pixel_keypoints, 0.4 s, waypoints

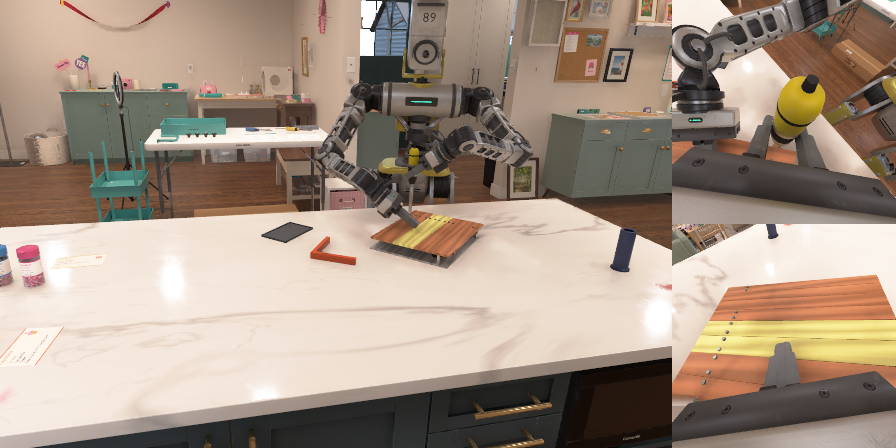R 243 -2 1504, 76 64 -3, -30 32 -90, 0. L 248 -164 1584, -67 44 60, 53 -28 80, 31. Base. Camera 559, 2 -94 -34

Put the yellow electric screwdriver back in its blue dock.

R547462501577496504576501498 L605388496578415494572419499 B500500500
